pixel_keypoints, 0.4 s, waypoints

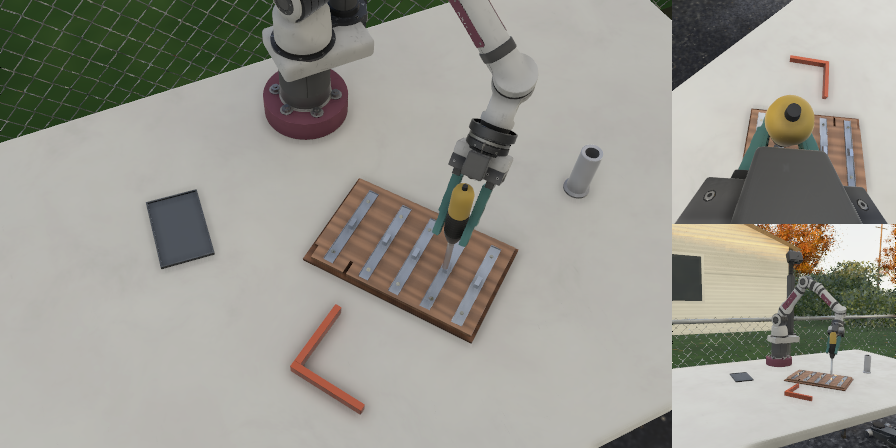R 176 12 1079, -30 89 35, -87 -40 27, 32. Camera 1071, 0 -56 -83

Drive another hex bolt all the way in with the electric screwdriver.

R627443485604554489593546481
